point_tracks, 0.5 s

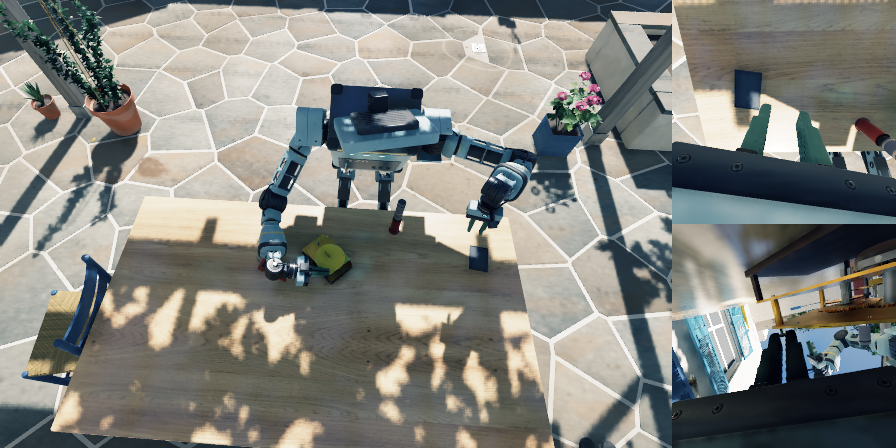R -38 193 1444, 97 9 22, -4 -87 50, 6. L 510 20 1318, -2 62 78, -95 -25 18, 30. Base. Camera 2187, 0 -50 -86
0: (295.6, 269.6, 1.417)
1: (325.5, 274.3, 1.437)
2: (325.4, 268.3, 1.450)
10: (485.6, 206.9, 1.224)
11: (467.4, 226.8, 1.322)
12: (481.4, 230.2, 1.313)
base: (0.000, 0.000, 0.000)

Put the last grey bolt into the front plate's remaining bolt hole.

0: (295.7, 269.7, 1.416)
1: (325.6, 273.8, 1.438)
2: (325.5, 269.1, 1.448)
10: (485.6, 207.0, 1.224)
11: (467.4, 226.8, 1.322)
12: (481.4, 230.3, 1.313)
